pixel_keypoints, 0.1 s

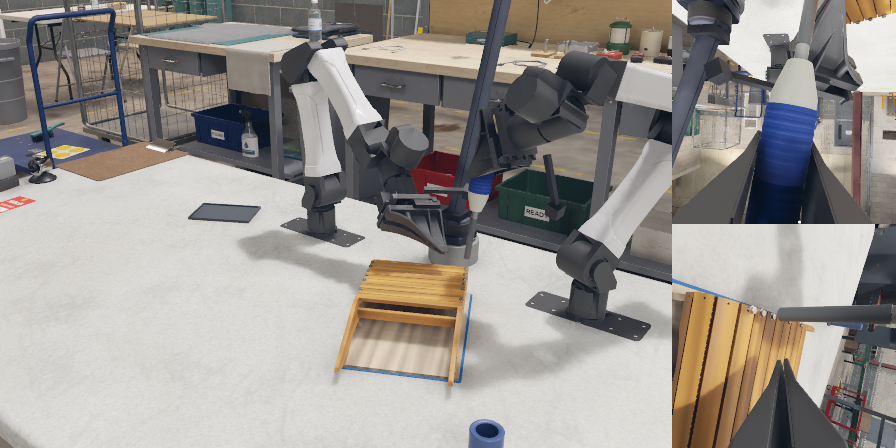R 185 41 1232, 20 79 -58, 26 -62 -74, 3. L 242 -84 1179, -59 17 79, -79 10 -61, 37. Camera 618, -2 -92 -38

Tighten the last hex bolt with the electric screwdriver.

R586455500602540500607528500 L695399499628426504647422498
